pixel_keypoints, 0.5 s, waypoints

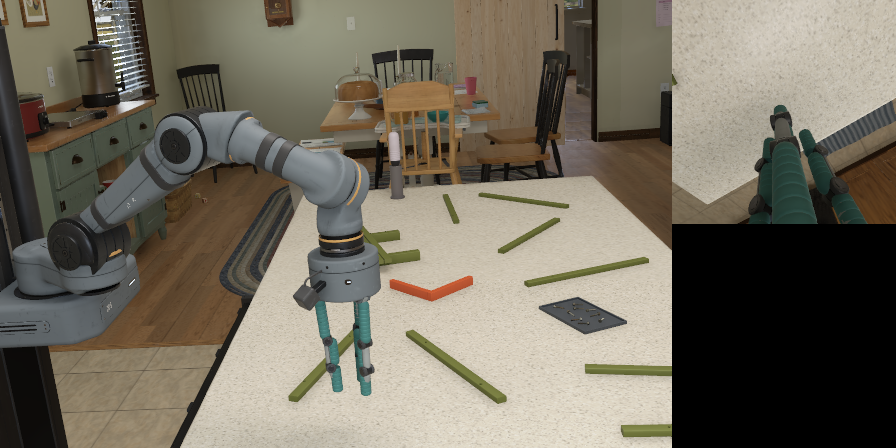R 28 229 1162, 9 96 25, 99 -11 6, 36. Base. Camera 631, -8 -96 -27

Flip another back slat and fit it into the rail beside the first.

R482599509479699536511706511 B500500500
